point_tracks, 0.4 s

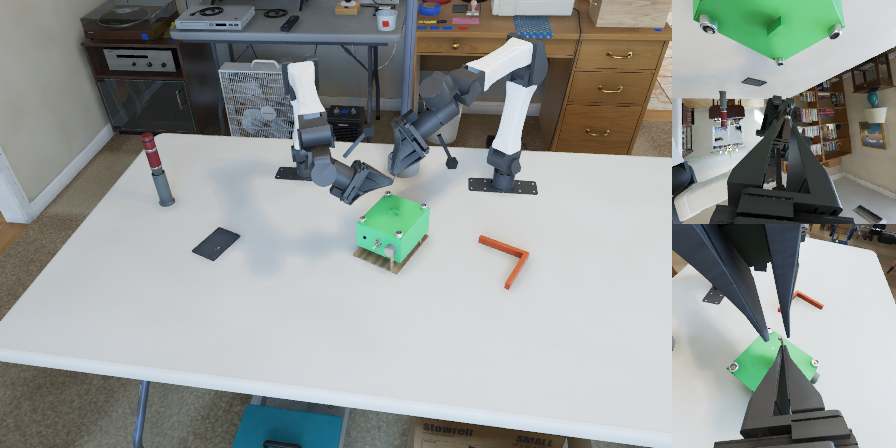R 127 -105 1316, 86 42 30, 12 41 -90, 1. L 146 -131 1309, -78 60 18, 12 41 -90, 20. Camera 979, -5 -77 -64
0: (345.5, 156.8, 1.280)
1: (386.8, 178.0, 1.326)
2: (388.7, 181.0, 1.307)
10: (436.1, 136.8, 1.288)
11: (397.4, 171.0, 1.291)
12: (393.8, 165.6, 1.327)

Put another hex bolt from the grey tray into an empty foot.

0: (345.5, 156.8, 1.280)
1: (386.9, 178.1, 1.325)
2: (388.6, 180.9, 1.307)
10: (435.6, 138.3, 1.289)
11: (398.0, 173.6, 1.292)
12: (393.8, 167.8, 1.328)
